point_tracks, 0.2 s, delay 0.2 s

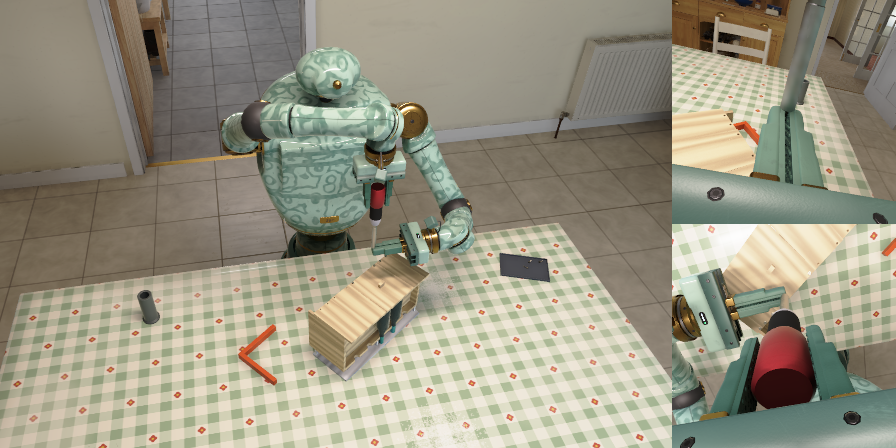R 95 -54 1365, -1 76 65, -98 12 -15, 36. L 102 64 1474, -98 16 -10, -18 -66 73, 2. Base. Camera 1318, 1 -74 -67
0: (378.5, 157.2, 1.287)
1: (387.3, 198.6, 1.369)
2: (364.2, 201.4, 1.361)
10: (421.8, 240.7, 1.486)
11: (374.7, 245.5, 1.482)
12: (376.7, 251.5, 1.466)
base: (0.000, 0.000, 0.000)

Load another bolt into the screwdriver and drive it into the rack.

0: (378.6, 158.5, 1.289)
1: (379.9, 200.5, 1.369)
2: (371.6, 201.5, 1.366)
10: (421.3, 242.5, 1.490)
11: (373.7, 245.3, 1.491)
12: (376.9, 254.9, 1.466)
